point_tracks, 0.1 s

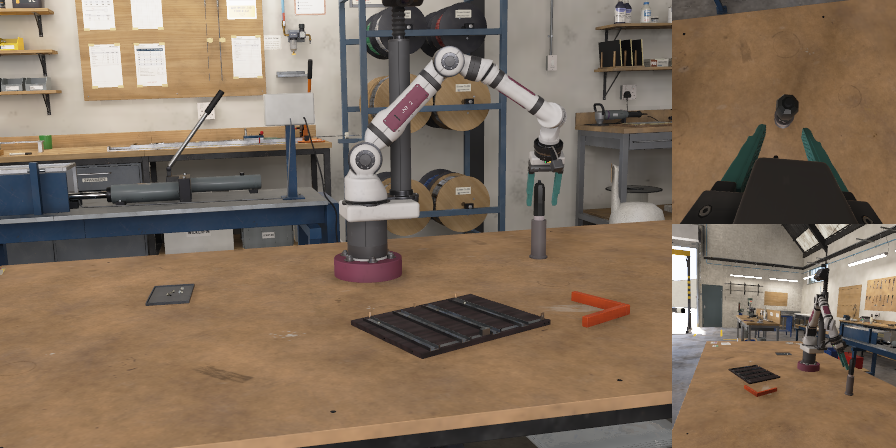R 534 -61 1846, 7 82 57, 100 -2 -9, 52. Camera 447, -3 -98 -18
0: (545.5, 159.4, 1.777)
1: (526.6, 199.8, 1.849)
2: (555.0, 199.2, 1.843)

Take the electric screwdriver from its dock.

0: (544.9, 163.0, 1.790)
1: (526.0, 202.9, 1.862)
2: (554.1, 202.3, 1.856)
